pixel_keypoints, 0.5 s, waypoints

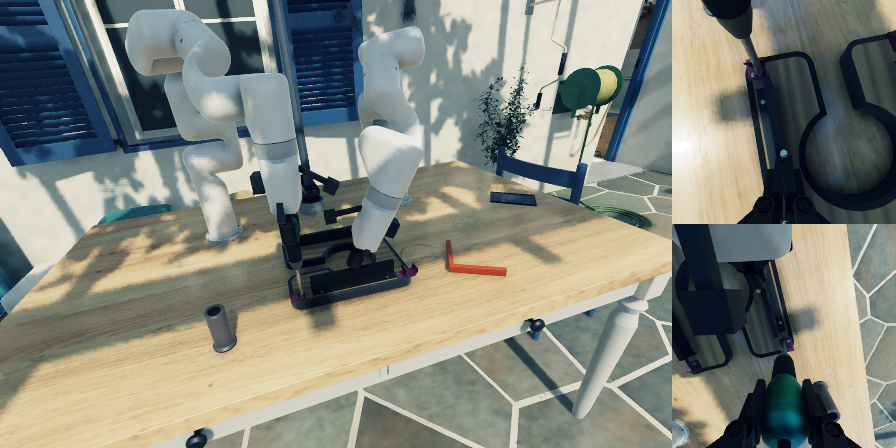R -94 6 616, 8 89 46, -1 46 -89, 36. L 47 79 701, -33 84 42, -3 -45 89, 2. Camera 487, -8 -89 -46

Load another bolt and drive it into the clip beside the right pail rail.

R444422504454502479453509531 L539485503519547499519553508
